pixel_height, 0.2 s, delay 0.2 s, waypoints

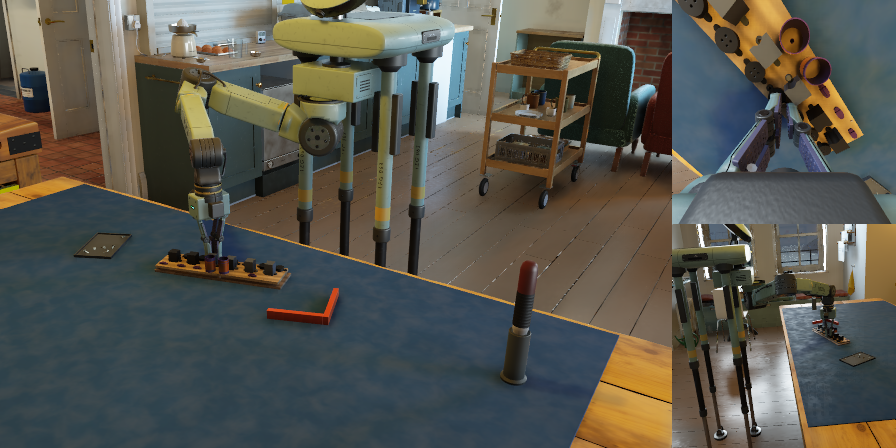R -286 665 1470, 1 100 -2, -81 0 -59, 6. Base. Camera 707, 1 37 93, 100 -2 0

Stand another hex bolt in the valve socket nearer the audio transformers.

R211250042500500500503 B500500500
